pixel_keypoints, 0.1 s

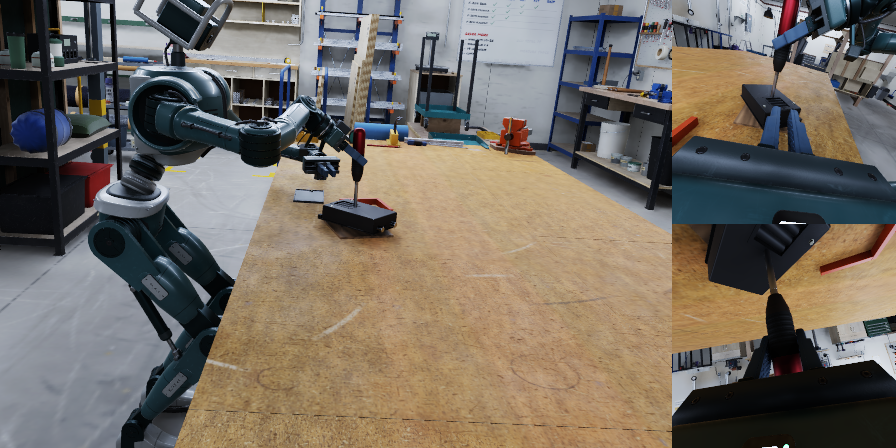R 66 -175 1642, 74 58 34, -19 -30 93, 33. L -19 -153 1822, 29 35 -89, -96 3 -29, 12. Base. Camera 511, 6 -95 -30

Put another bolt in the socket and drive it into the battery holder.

R491363501524406510522404491 L482408500 B500500500
